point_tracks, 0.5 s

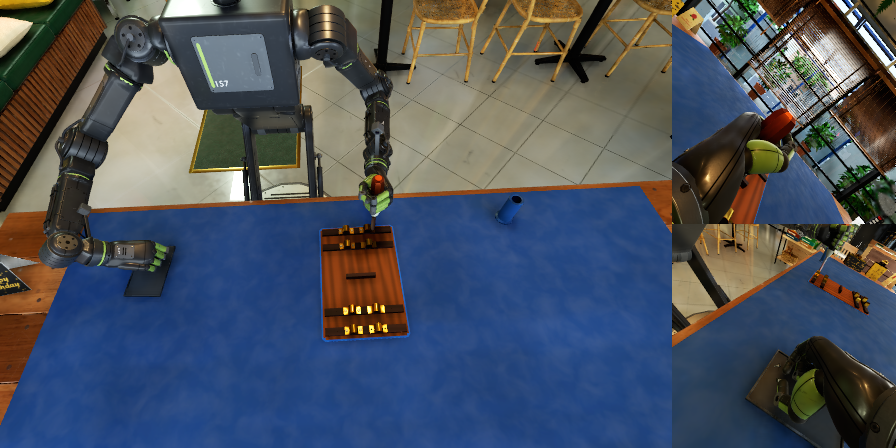R -500 89 926, 0 30 95, 99 -12 4, 2, tips 17 35 106, 18 59 108, 6 43 74, -10 40 66, -22 40 59. L 51 -41 780, -70 58 -41, -71 -51 49, 0, tips 35 -64 102, 19 -38 68, 5 -36 68, -9 -32 64, -22 -31 61. Base. Camera 824, -2 -53 -85
0: (129.5, 244.6, 0.811)
1: (150.7, 255.5, 0.925)
2: (158.7, 254.6, 0.926)
3: (0.017, 0.035, 0.106)
4: (0.018, 0.059, 0.108)
5: (0.006, 0.043, 0.074)
6: (-0.010, 0.040, 0.066)
7: (-0.022, 0.040, 0.059)
10: (389.6, 178.6, 0.829)
11: (353.9, 203.5, 0.784)
12: (360.2, 207.7, 0.775)
13: (0.035, -0.064, 0.102)
14: (0.019, -0.038, 0.068)
15: (0.005, -0.036, 0.068)
16: (-0.009, -0.032, 0.064)
17: (-0.022, -0.031, 0.061)
base: (0.000, 0.000, 0.000)

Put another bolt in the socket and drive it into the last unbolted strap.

0: (132.3, 245.7, 0.818)
1: (152.7, 256.6, 0.931)
2: (160.4, 255.6, 0.932)
4: (0.018, 0.058, 0.108)
5: (0.006, 0.044, 0.074)
6: (-0.010, 0.040, 0.065)
7: (-0.021, 0.040, 0.058)
10: (389.5, 178.2, 0.828)
11: (353.7, 203.3, 0.784)
12: (360.1, 207.4, 0.774)
13: (0.035, -0.066, 0.102)
14: (0.021, -0.047, 0.058)
15: (0.005, -0.046, 0.059)
16: (-0.011, -0.043, 0.054)
17: (-0.022, -0.041, 0.047)
